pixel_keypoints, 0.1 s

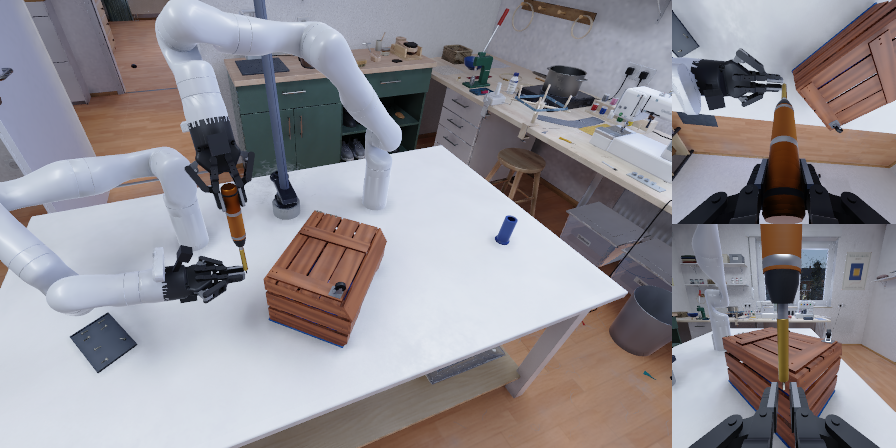R -240 117 820, 92 -9 38, 36 61 -71, 12. L -208 -54 692, 21 95 24, 88 -29 38, 31. Camera 807, 3 -77 -64

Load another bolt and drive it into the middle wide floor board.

R328589484385572491387587490 L378364500401453492391457509
